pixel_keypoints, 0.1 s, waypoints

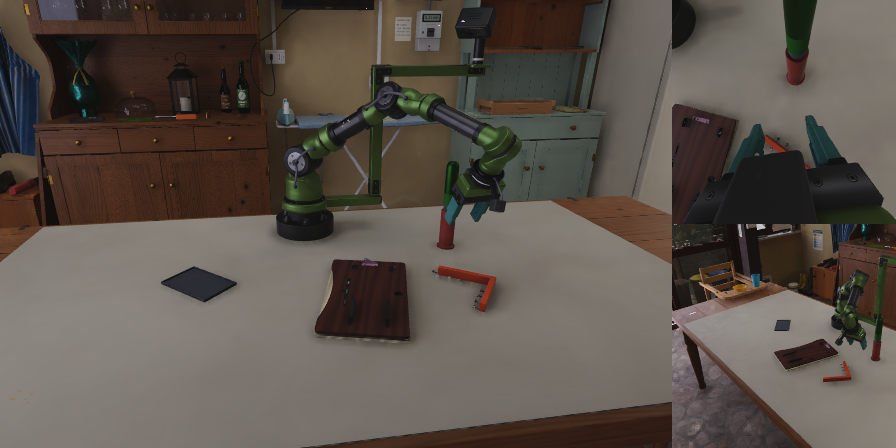R 301 -19 1072, -15 64 75, 95 -11 28, 60. Camera 507, 0 -93 -36

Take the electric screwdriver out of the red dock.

R642430504607478516637475508
